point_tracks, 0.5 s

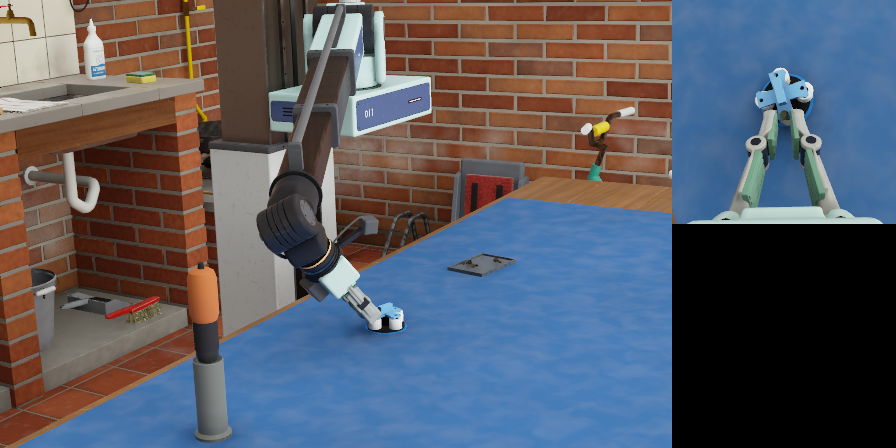R 49 138 1785, 53 61 59, 50 34 -80, 13. Base. Camera 1379, -4 -97 -25
0: (325.4, 265.4, 1.713)
1: (360.1, 305.4, 1.798)
2: (371.1, 313.8, 1.771)
base: (0.000, 0.000, 0.000)

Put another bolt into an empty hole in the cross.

0: (326.8, 238.1, 1.713)
1: (358.6, 282.9, 1.796)
2: (370.9, 289.5, 1.769)
